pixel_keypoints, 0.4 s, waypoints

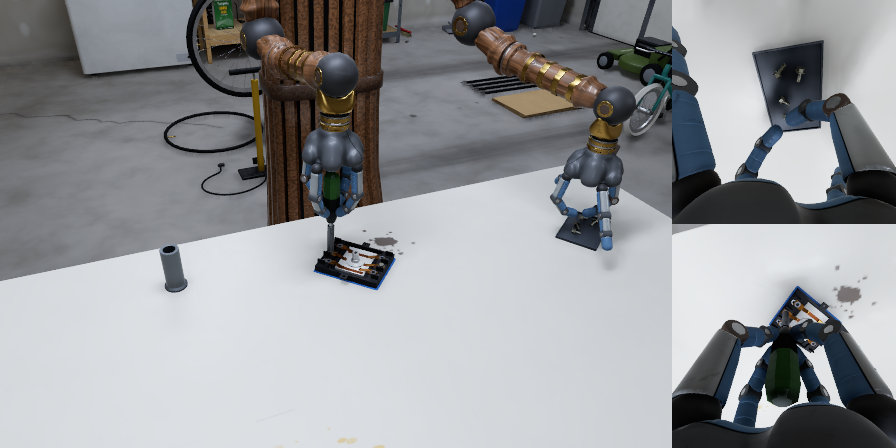R -11 -39 1142, -4 85 53, 83 32 -45, 27, tips 0 -23 178, 25 0 178, 0 23 178, -22 0 179. L 593 -20 1296, -1 83 56, 100 0 2, 13, tips 0 16 163, 146 0 158, 0 -16 163, -146 0 158. Base. Camera 745, 1 -83 -56

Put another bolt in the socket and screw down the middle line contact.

R496399505488472501500478507t499526484i464500476m501464475r538499473 L754422500748486500731486500t500500500i500500500m500500500r499500499 B500500500
